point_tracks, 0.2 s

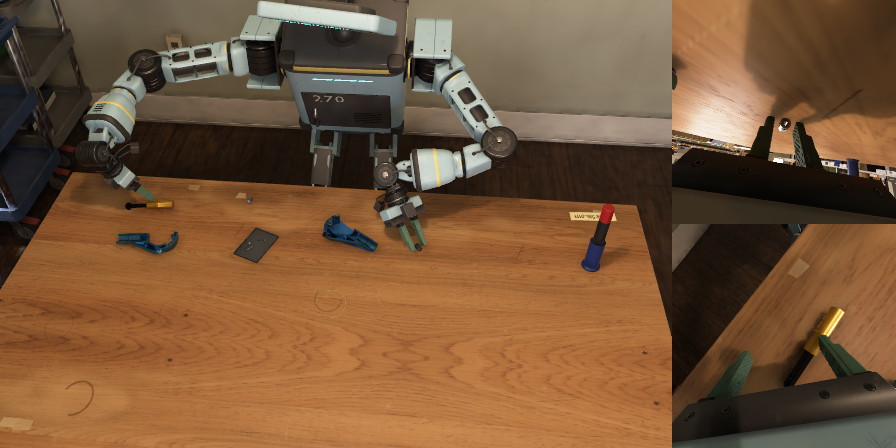R -577 -106 2084, 38 41 83, 68 49 -55, 92. L 221 54 1934, 41 91 5, 84 -39 38, 27. Base. Camera 2157, -3 -72 -69
0: (113.6, 168.0, 1.984)
1: (129.8, 178.7, 2.115)
2: (149.7, 196.2, 2.053)
10: (398.1, 202.8, 1.929)
11: (422.5, 239.3, 1.943)
12: (408.8, 246.2, 1.926)
base: (0.000, 0.000, 0.000)

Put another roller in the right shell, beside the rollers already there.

10: (398.2, 202.8, 1.929)
11: (423.0, 239.1, 1.944)
12: (408.4, 246.5, 1.925)
